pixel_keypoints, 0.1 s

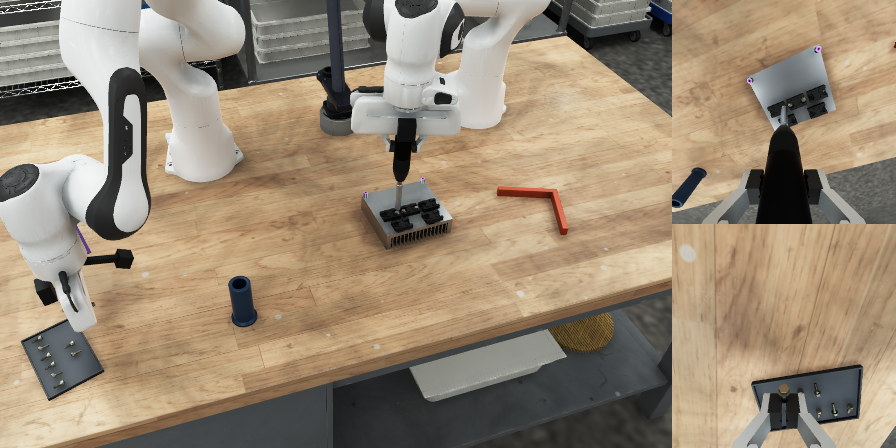R -445 143 1101, 8 73 68, 47 57 -67, 3. L 128 -150 1193, 0 73 68, 100 3 -3, 34. Camera 917, 0 -74 -68

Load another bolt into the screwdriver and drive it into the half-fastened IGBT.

R246531499273594501276610497 L574287475574372477563372476
